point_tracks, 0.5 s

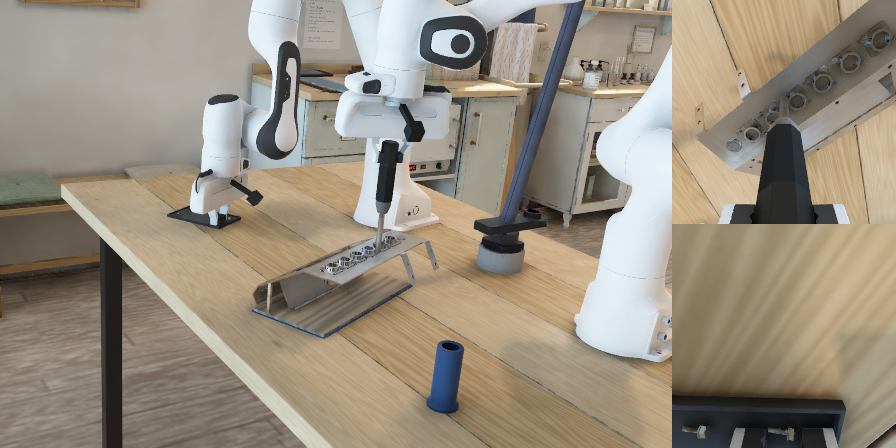R -276 -14 1828, -9 95 30, -39 25 -89, 18. L 93 -120 1364, -10 94 33, -95 1 -31, 28. Camera 595, 8 -95 -31
0: (219.8, 167.3, 1.791)
1: (221.9, 214.9, 1.845)
2: (213.5, 218.9, 1.811)
10: (396.5, 86.3, 1.324)
11: (375.4, 154.3, 1.356)
12: (400.7, 154.7, 1.371)

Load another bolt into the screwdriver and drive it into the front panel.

0: (219.8, 167.6, 1.791)
1: (221.6, 215.4, 1.843)
2: (213.9, 219.0, 1.812)
10: (396.4, 90.4, 1.328)
11: (383.1, 158.5, 1.363)
12: (393.7, 158.6, 1.369)
